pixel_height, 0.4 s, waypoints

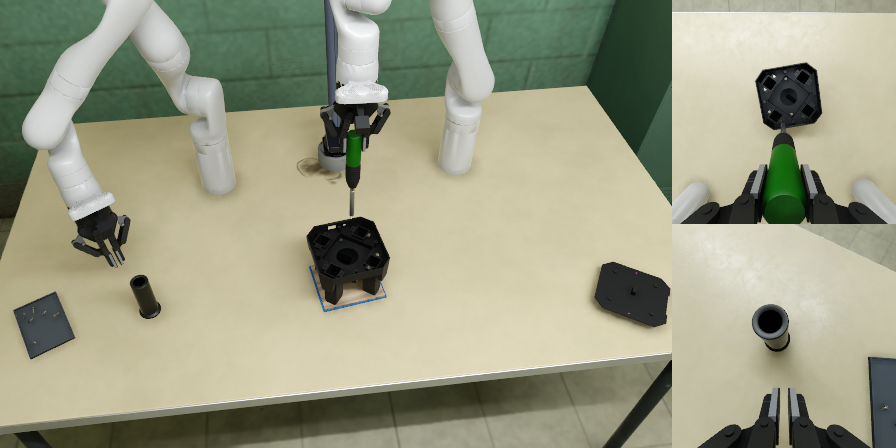R -491 995 839, 22 94 -26, -79 2 -61, 7. L 31 748 927, -2 100 0, -99 -2 -11, 31. Camera 1121, 0 73 68, 100 1 0

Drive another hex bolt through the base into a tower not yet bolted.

R070269110521547511501 L353140370500499499490
